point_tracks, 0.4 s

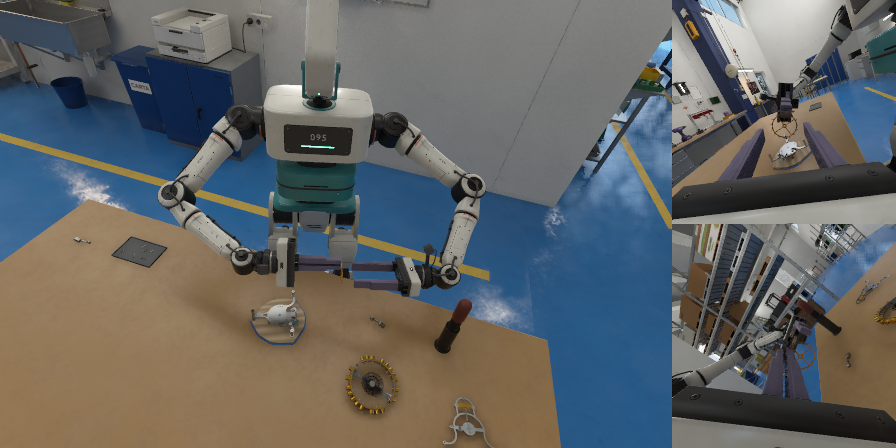R 4 110 989, 100 3 7, -5 96 27, 5. L 59 142 997, -100 -3 -6, -3 -46 89, 72. Base. Camera 954, 7 -73 -68
0: (293.1, 261.5, 0.981)
1: (336.6, 258.5, 0.986)
2: (336.1, 266.7, 0.992)
10: (398.2, 274.8, 1.004)
11: (354.6, 264.5, 1.038)
12: (357.5, 283.6, 0.957)
base: (0.000, 0.000, 0.000)

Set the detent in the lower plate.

0: (293.0, 261.5, 0.981)
1: (336.5, 258.4, 0.986)
2: (336.1, 266.6, 0.992)
10: (397.3, 274.7, 1.004)
11: (353.8, 264.5, 1.038)
12: (356.5, 283.5, 0.957)
